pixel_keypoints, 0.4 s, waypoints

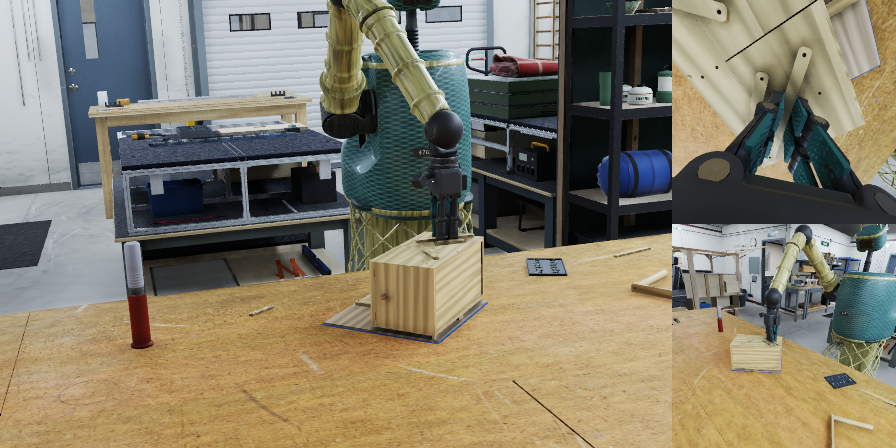R 248 16 1858, 4 97 22, -23 -21 95, 12. Base. Camera 626, -5 -97 -22

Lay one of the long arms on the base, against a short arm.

R607435501609513504606510498 B500500500
